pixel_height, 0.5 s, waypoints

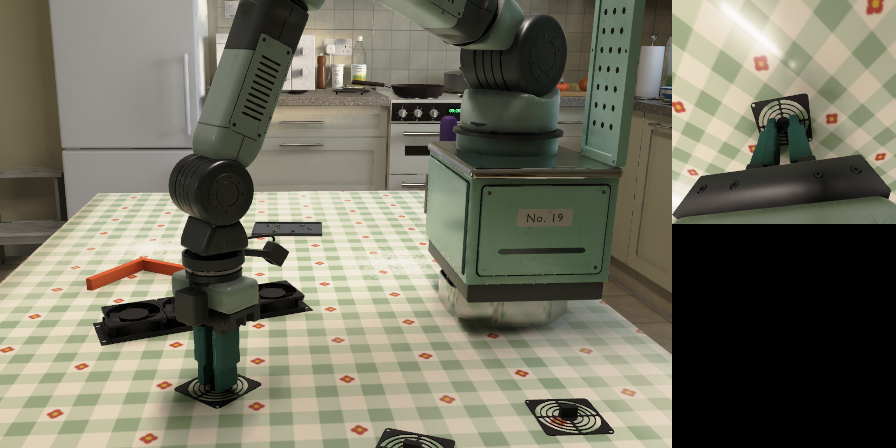R -135 383 756, 0 100 0, 80 -1 -59, 17. Camera 400, 0 25 97, 100 -1 0

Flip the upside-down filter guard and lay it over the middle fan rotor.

R203311069500459501496
